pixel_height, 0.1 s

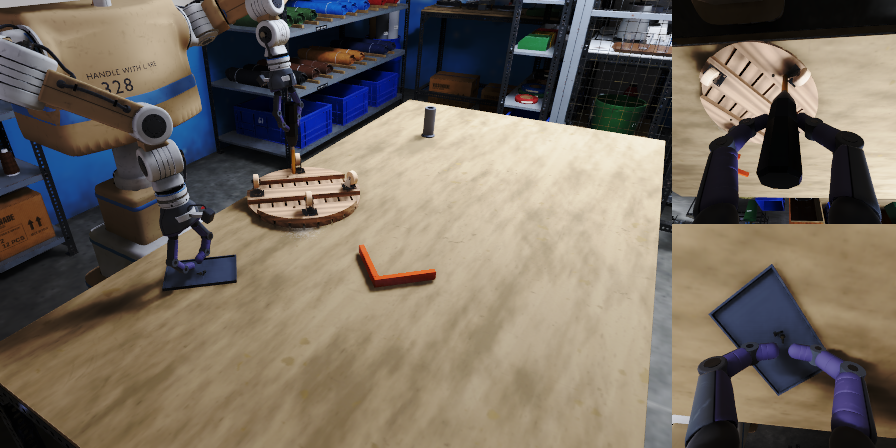R -294 581 802, 15 99 -7, -43 0 -90, 9, tips 0 -13 130, 0 12 131. L -124 431 1254, 16 98 -14, 54 3 84, 26, tips 0 20 144, 0 -22 146. Base. Camera 606, 0 51 86, 100 0 0

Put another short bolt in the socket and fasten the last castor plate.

R196267022499487499499t500500500i500500500 L290125171500500500485t500469484i500546472
